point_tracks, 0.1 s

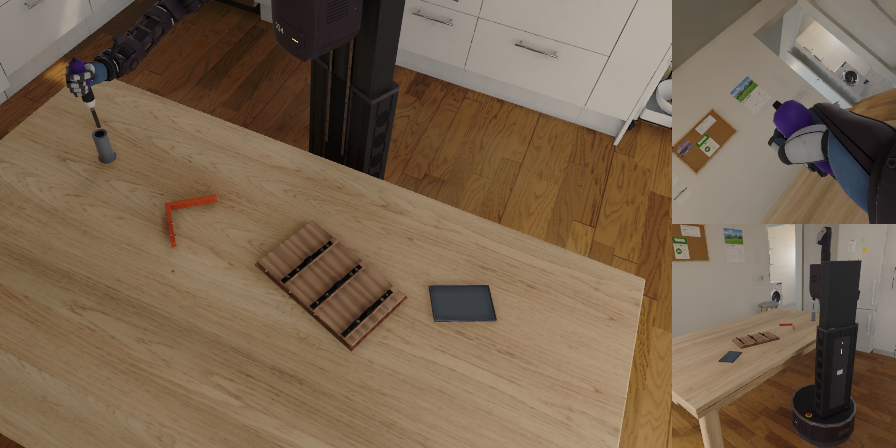R -600 -320 1383, 24 66 -71, -95 3 -30, 0, tips 30 51 88, 17 30 66, 5 30 65, -8 26 62, -18 25 59. Base. Camera 1208, 6 -62 -79
0: (80.4, 61.2, 1.468)
1: (82.0, 85.6, 1.386)
2: (72.7, 85.3, 1.380)
3: (0.030, 0.051, 0.088)
4: (0.017, 0.030, 0.066)
5: (0.005, 0.030, 0.065)
6: (-0.008, 0.026, 0.062)
7: (-0.018, 0.025, 0.059)
base: (0.000, 0.000, 0.000)

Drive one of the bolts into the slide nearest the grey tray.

0: (80.5, 61.0, 1.467)
1: (82.2, 85.6, 1.385)
2: (72.9, 85.2, 1.379)
3: (0.027, 0.063, 0.080)
4: (0.017, 0.038, 0.043)
5: (0.004, 0.037, 0.042)
6: (-0.009, 0.036, 0.039)
7: (-0.017, 0.033, 0.036)
